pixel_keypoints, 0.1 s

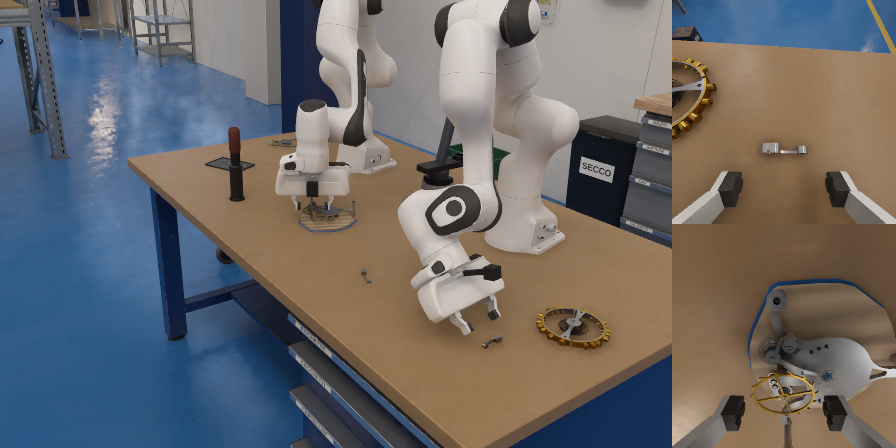R -64 -52 1751, -1 91 40, 100 0 2, 66. L 285 191 1254, 46 85 -25, -77 25 -59, 70. Camera 713, 2 -92 -40

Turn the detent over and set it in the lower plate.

R476405499461466500490467499 L612564500
